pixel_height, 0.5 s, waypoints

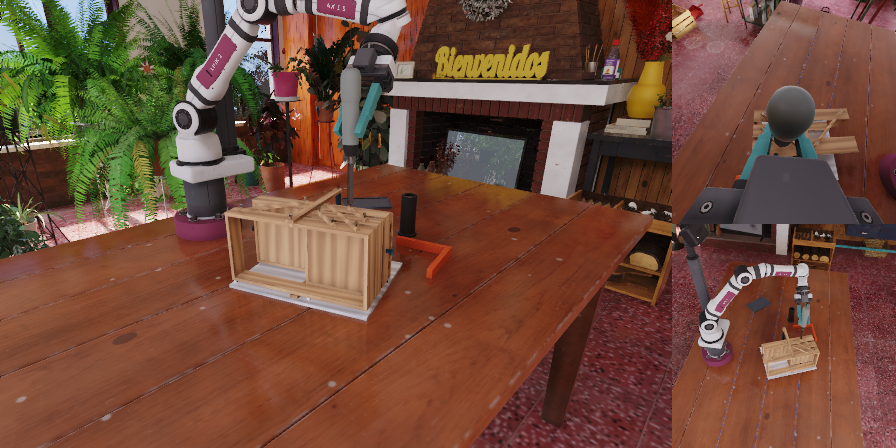R 23 95 698, -33 77 -54, -86 0 52, 29. Camera 395, 0 36 93, 100 1 0

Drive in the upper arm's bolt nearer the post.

R350130296500500499471
